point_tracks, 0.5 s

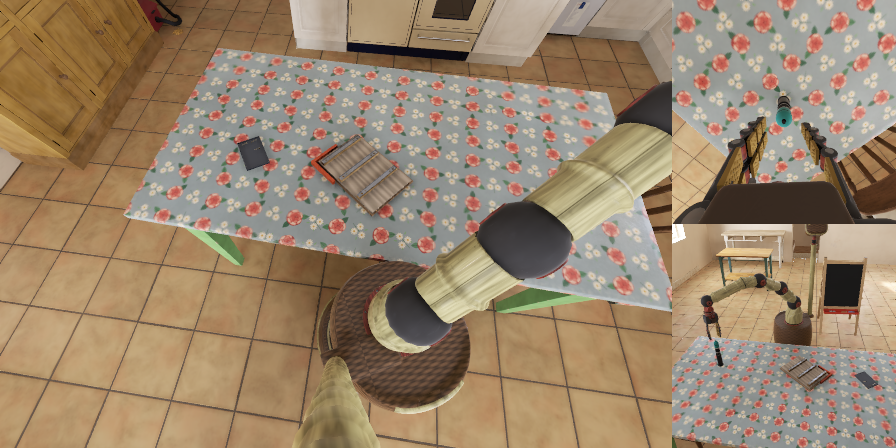R 774 -222 729, 1 40 92, 75 -62 26, 56. Base. Camera 1624, 0 -40 -91
0: (660.4, 109.2, 0.619)
1: (605.3, 150.9, 0.719)
2: (618.2, 136.3, 0.739)
base: (0.000, 0.000, 0.000)

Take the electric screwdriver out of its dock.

0: (654.5, 113.2, 0.631)
1: (601.2, 153.7, 0.732)
2: (614.0, 139.2, 0.751)
